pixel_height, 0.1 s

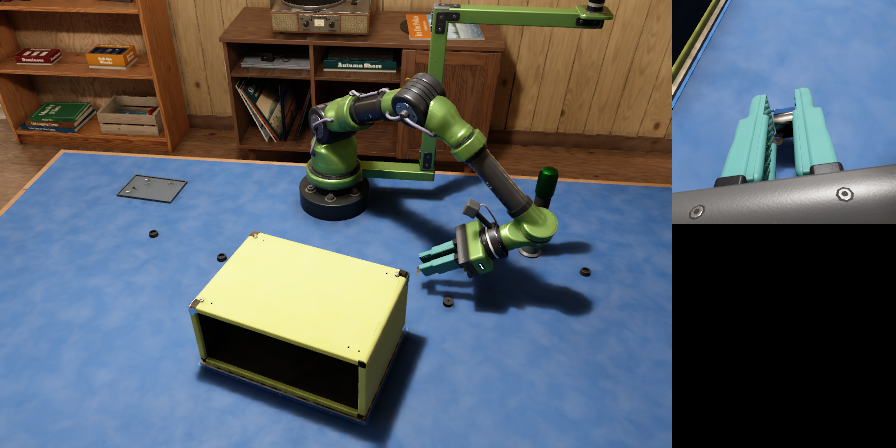R 168 752 847, -84 52 15, 8 -16 98, 18. Camera 814, -1 61 79, 100 1 0

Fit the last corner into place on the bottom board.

R426258093475535496498
